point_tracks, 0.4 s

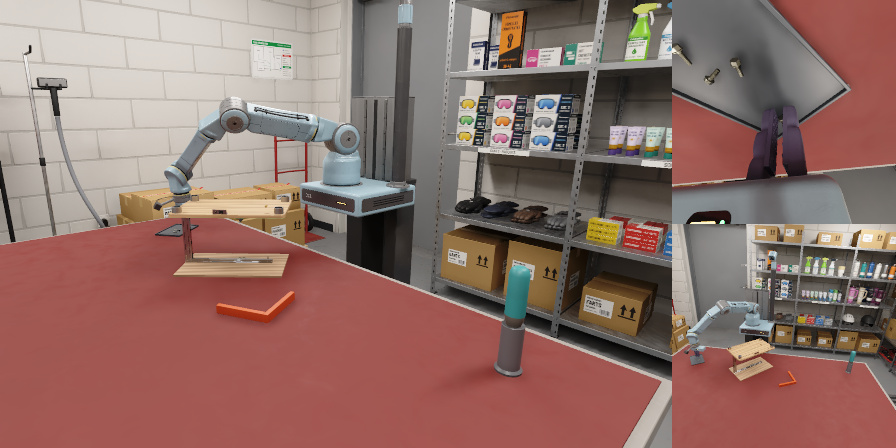R -577 -3 1676, 4 95 30, -68 -19 70, 7. Base. Camera 450, 1 -97 -26
0: (180.5, 192.0, 1.640)
1: (186.6, 223.0, 1.667)
2: (183.6, 221.7, 1.686)
base: (0.000, 0.000, 0.000)

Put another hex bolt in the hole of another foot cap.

0: (179.6, 183.3, 1.618)
1: (186.0, 214.9, 1.642)
2: (182.7, 213.8, 1.662)
